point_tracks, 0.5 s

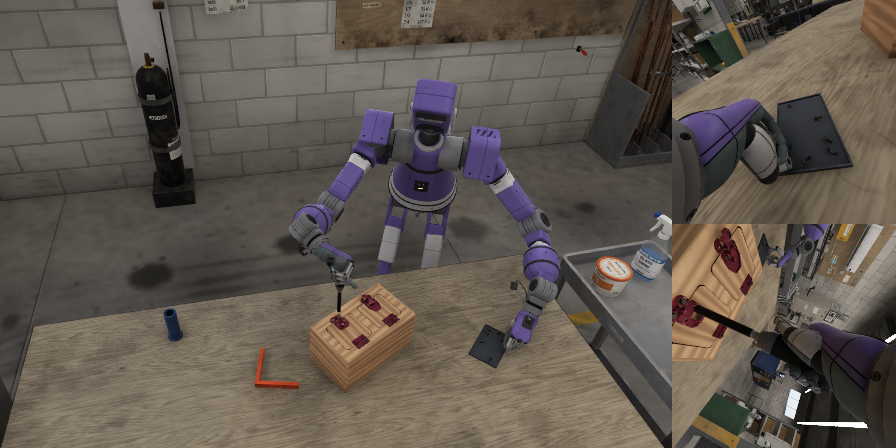R 14 188 1423, 3 85 -52, 99 3 12, 0, tips 65 96 78, 21 30 73, 6 27 62, -11 24 58. L 563 399 1706, -29 68 67, 33 -59 74, 0, tips 18 -41 105, 19 -53 107, 7 -44 65, -10 -42 57. Base. Camera 1386, 3 -76 -64
0: (338.4, 252.5, 1.485)
1: (336.4, 290.6, 1.422)
2: (343.5, 290.7, 1.424)
3: (0.065, 0.096, 0.078)
4: (0.021, 0.030, 0.073)
5: (0.006, 0.027, 0.062)
6: (-0.011, 0.024, 0.058)
10: (523.1, 322.8, 1.626)
11: (503.9, 340.2, 1.714)
12: (503.4, 344.8, 1.699)
13: (0.018, -0.041, 0.105)
14: (0.019, -0.053, 0.107)
15: (0.007, -0.044, 0.065)
16: (-0.010, -0.042, 0.057)
base: (0.000, 0.000, 0.000)

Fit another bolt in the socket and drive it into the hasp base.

0: (338.5, 252.2, 1.485)
1: (336.4, 290.3, 1.422)
2: (343.5, 290.4, 1.424)
3: (0.065, 0.095, 0.080)
4: (0.021, 0.029, 0.068)
5: (0.006, 0.029, 0.059)
6: (-0.011, 0.026, 0.054)
10: (523.4, 321.9, 1.623)
11: (504.2, 339.4, 1.711)
12: (503.7, 343.9, 1.696)
13: (0.018, -0.042, 0.104)
14: (0.019, -0.051, 0.106)
15: (0.007, -0.045, 0.064)
16: (-0.010, -0.043, 0.056)
